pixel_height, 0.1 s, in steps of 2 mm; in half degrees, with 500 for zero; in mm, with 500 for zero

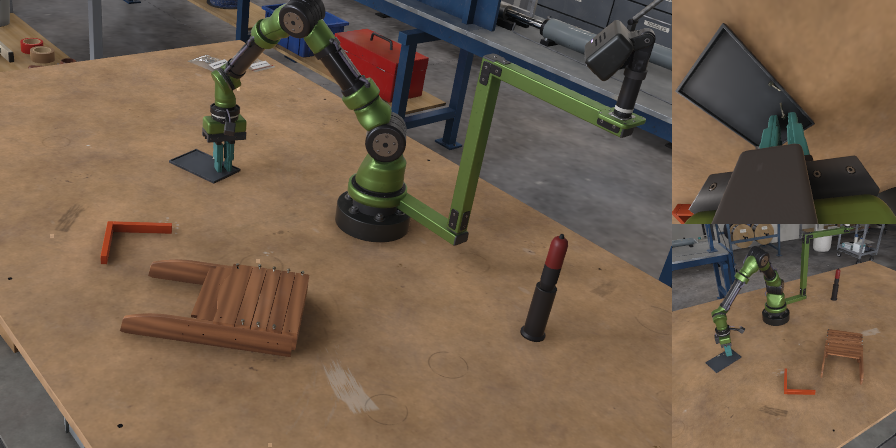R -170 920 1786, 2 100 -4, 91 0 41, 14. Camera 1696, 6 51 86, 99 -11 0

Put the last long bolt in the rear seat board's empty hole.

R223165387500501500486
